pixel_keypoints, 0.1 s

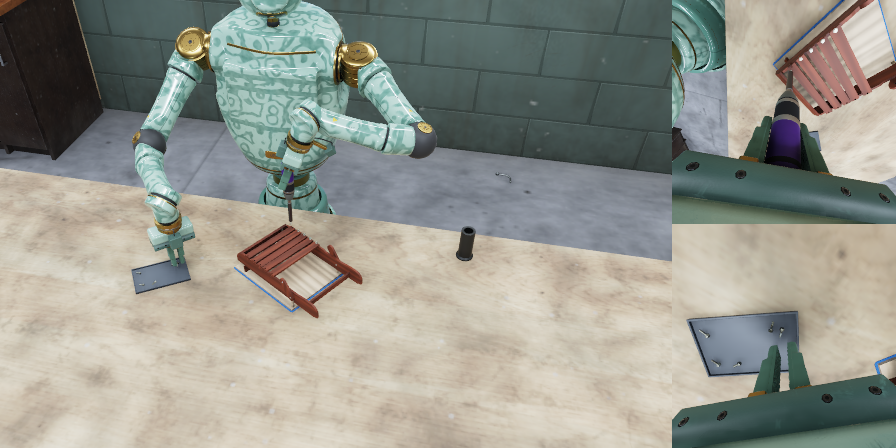R -435 98 1706, 0 76 65, 86 -33 38, 11. L -138 -115 1658, -34 69 64, -14 64 -76, 32. Base. Camera 1214, 0 -76 -65

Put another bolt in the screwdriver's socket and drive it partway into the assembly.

R334502500336555500347549500 L461383500447437507449431493
